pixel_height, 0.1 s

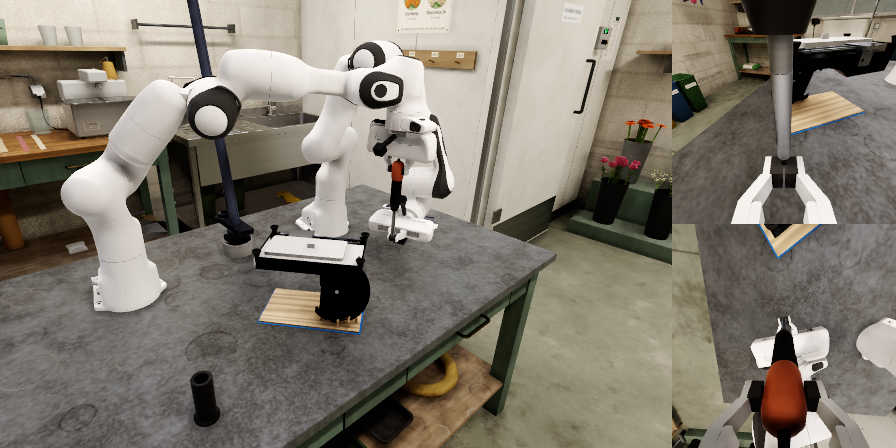R 175 305 1067, -2 100 -3, -75 0 66, 34. L 181 518 1075, -48 15 -86, -87 2 49, 2. Camera 649, 1 41 91, 100 -2 0

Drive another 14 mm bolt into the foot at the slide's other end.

R397168343500500500466 L392237131500500500498
